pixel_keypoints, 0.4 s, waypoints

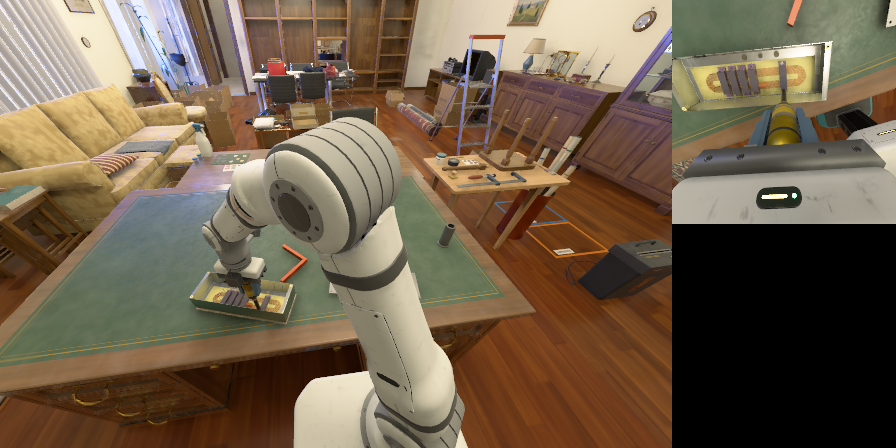R -241 185 629, -1 76 65, 99 11 -12, 33. Base. Camera 709, 0 -75 -66

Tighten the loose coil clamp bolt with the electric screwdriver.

R402553496410594493417596499 B500500500
